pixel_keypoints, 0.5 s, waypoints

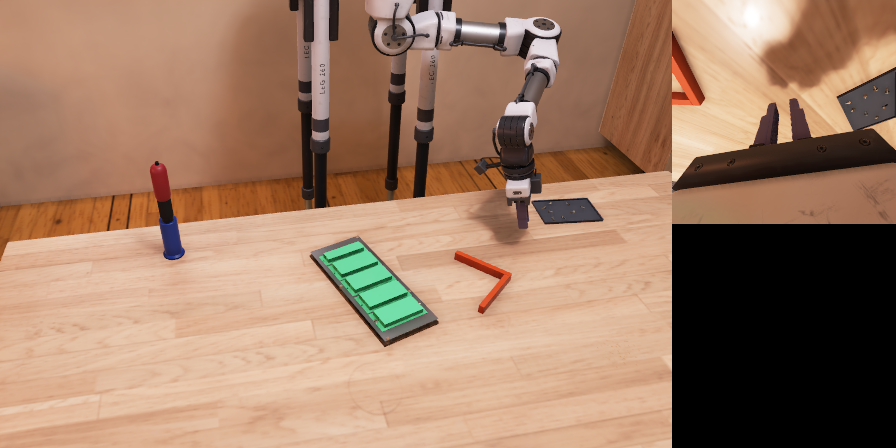R 427 -9 1416, 24 83 51, 31 -56 77, 17. Base. Camera 894, 0 -81 -59

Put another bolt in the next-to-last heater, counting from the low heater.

R681417567713477541714464540 B500500500
